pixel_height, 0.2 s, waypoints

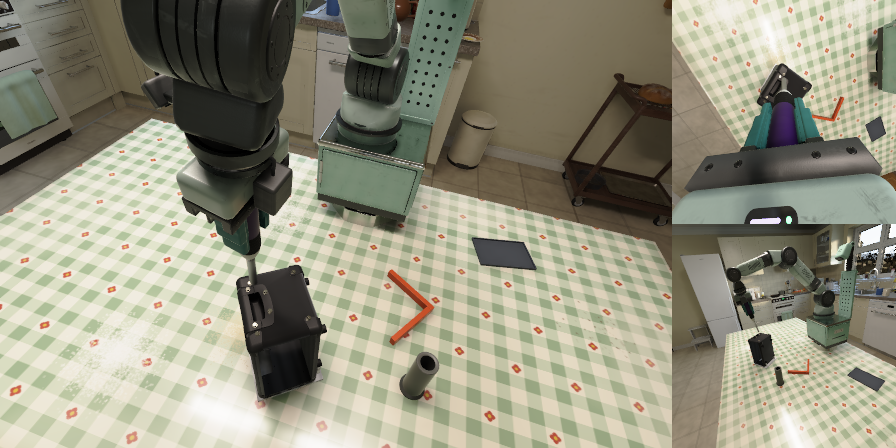R -77 275 264, -7 97 21, 42 -17 89, 30. Camera 651, 6 70 71, 100 -9 0

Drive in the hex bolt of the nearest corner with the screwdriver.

R241229365499500500470
